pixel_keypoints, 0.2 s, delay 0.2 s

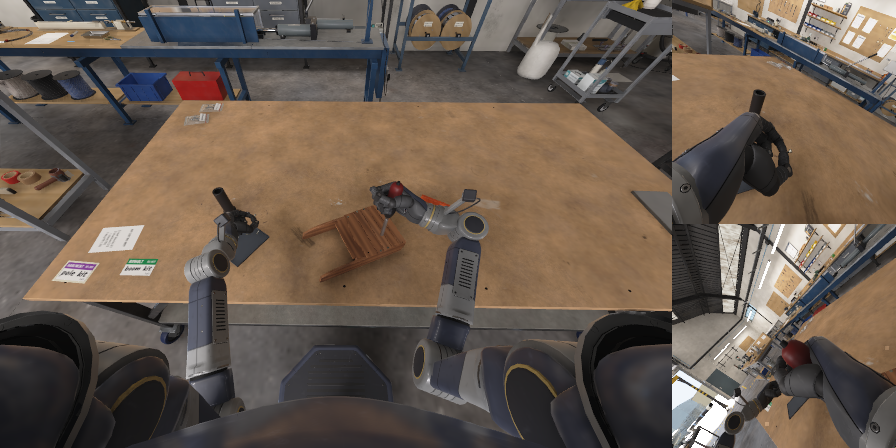R 75 -52 530, -97 18 -16, -24 -84 50, 0, tips 35 65 102, 20 38 68, 6 37 68, -9 32 63, -22 31 60. L -252 -19 700, 55 -21 81, 76 52 -38, 0, tips 18 -41 106, 19 -54 108, 6 -45 63, -10 -43 56, -22 -42 51. Base. Head 0 55. Camera 699, 0 -57 -82

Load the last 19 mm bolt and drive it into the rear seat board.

R549435473501453473499443473t499503498i500508488m499506490r499509492l500511487 L383500519426489481423482483t501496497i501504498m500500500r500500500l501501501 B500500500
